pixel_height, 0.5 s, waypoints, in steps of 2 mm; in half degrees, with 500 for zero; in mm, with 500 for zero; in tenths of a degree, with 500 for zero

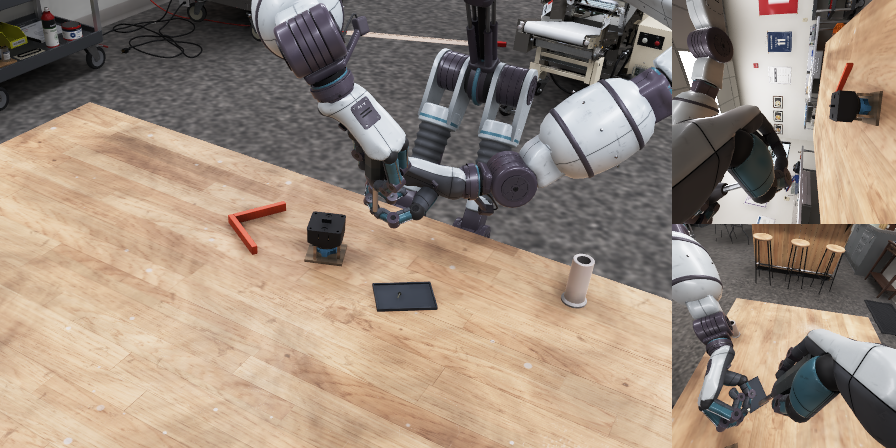R 80 623 1079, 5 90 42, 69 28 -66, 25, tips 22 33 153, 34 79 155, 9 79 154. L 86 759 1159, -75 44 -50, 66 43 -62, 0, tips 25 -51 133, 28 -66 135, 9 -55 83. Base. Camera 1699, 1 56 83, 100 -3 0

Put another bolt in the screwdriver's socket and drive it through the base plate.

R376170533501493495485t503532489i496482494m499484493 L373214470500500500501t500497498i500501500m500500500 B500500500
